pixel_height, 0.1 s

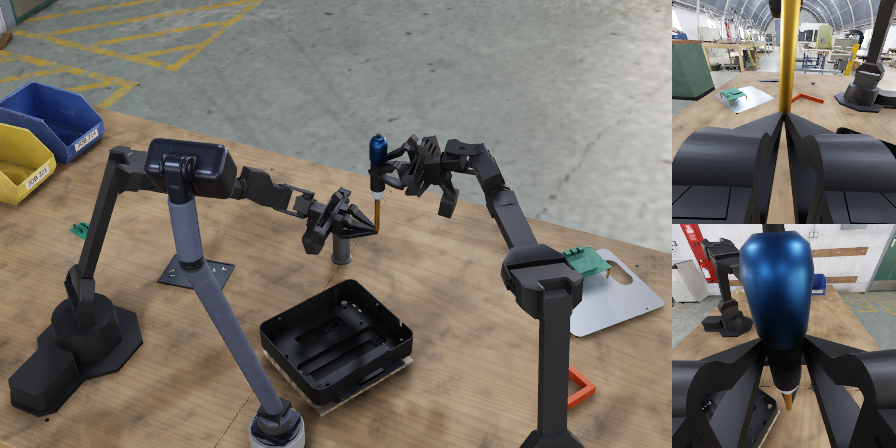R 63 933 1319, -89 32 33, 35 -1 94, 29. L 55 1090 1324, 92 16 -37, -38 2 -93, 1. Camera 1282, -1 63 78, 100 2 0

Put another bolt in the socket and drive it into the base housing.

R376168349500500500496 L371230193500500500515
